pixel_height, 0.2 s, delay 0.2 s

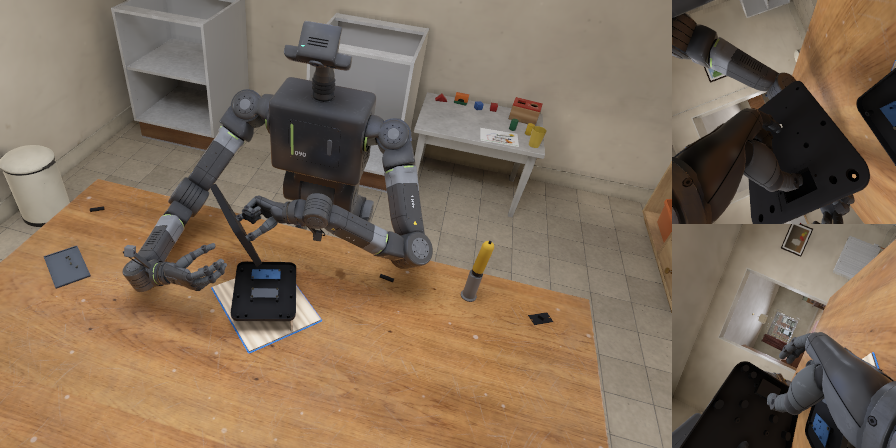R -244 918 933, 81 -35 46, 48 -4 -88, 58, tips 15 10 124, 24 83 126, 7 84 125, -10 40 66, -21 39 60. L -191 906 1028, -83 38 -41, 43 -2 -90, 46, tips 15 -5 125, 15 -87 125, 7 -45 62, -10 -43 56, -22 -42 51. Base. Camera 1126, 5 65 76, 100 -7 0

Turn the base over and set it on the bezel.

R204250213484498522499t500500500i500501500r500500500l500500500 L248227208506506482485t500491500i500508500m500500500r499500500l501500500 B500500500
